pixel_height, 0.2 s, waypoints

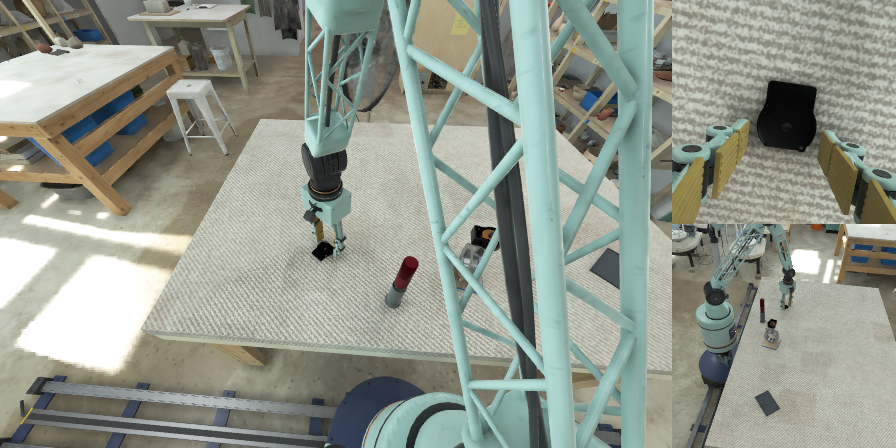R -26 657 467, 1 100 0, -73 0 68, 75. Base. Head 12 50. Camera 686, 0 77 64, 100 0 0

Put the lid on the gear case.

R327240040 B500500500
